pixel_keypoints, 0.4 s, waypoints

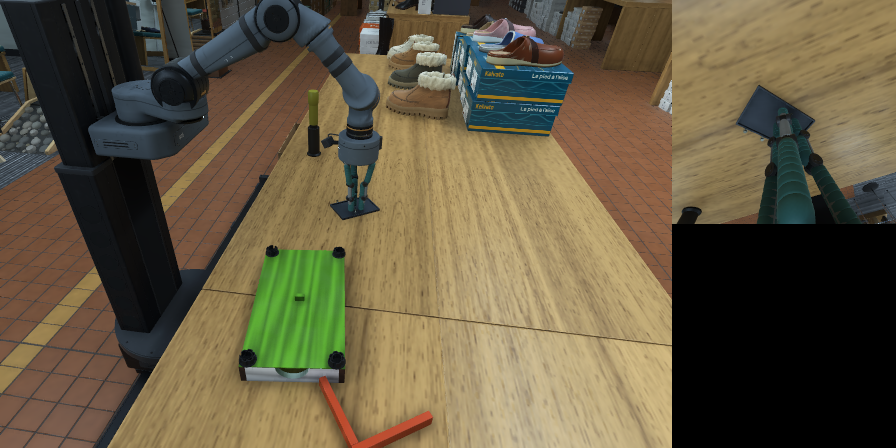R 52 -53 1111, -2 82 57, 23 56 -80, 16. Base. Camera 610, 2 -82 -57

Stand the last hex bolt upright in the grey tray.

R521413504
